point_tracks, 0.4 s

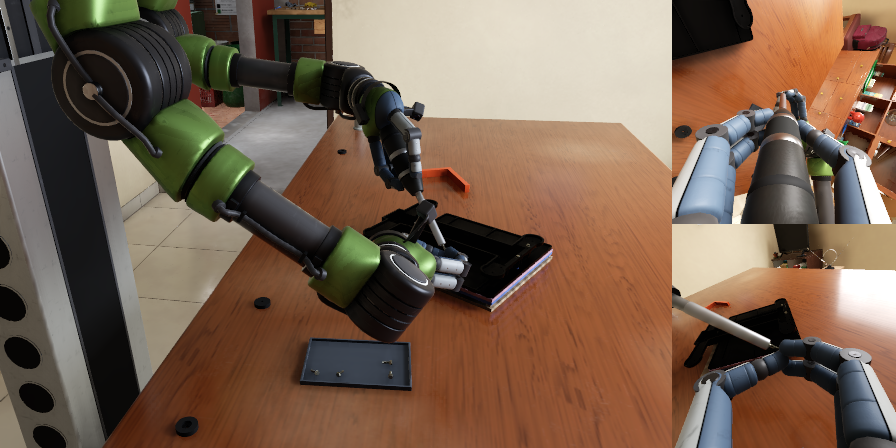R 160 48 800, 67 2 74, 66 45 -61, 0, tips 0 -4 128, 12 4 131, -12 4 131. L 109 -72 835, 34 88 -32, 30 -43 -85, 19, tips 0 19 145, 12 -19 145, -12 -15 145. Base. Camera 511, -2 -91 -42
0: (396.9, 259.5, 0.712)
1: (441.2, 253.5, 0.806)
2: (452.1, 260.2, 0.794)
3: (0.000, -0.004, 0.128)
4: (0.012, 0.004, 0.131)
5: (-0.012, 0.004, 0.131)
10: (378.5, 109.2, 0.874)
11: (413.4, 168.0, 0.819)
12: (402.6, 181.1, 0.852)
13: (0.000, 0.019, 0.145)
14: (0.012, -0.019, 0.145)
15: (-0.012, -0.015, 0.145)
base: (0.000, 0.000, 0.000)

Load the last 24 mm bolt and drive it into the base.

0: (397.1, 259.4, 0.712)
1: (441.4, 253.4, 0.806)
2: (452.3, 260.2, 0.794)
3: (0.000, -0.004, 0.129)
4: (0.012, 0.004, 0.130)
5: (-0.012, 0.003, 0.130)
10: (378.5, 108.6, 0.874)
11: (411.2, 170.1, 0.825)
12: (404.4, 178.3, 0.846)
13: (0.000, -0.013, 0.128)
14: (0.012, 0.007, 0.133)
15: (-0.012, 0.005, 0.136)
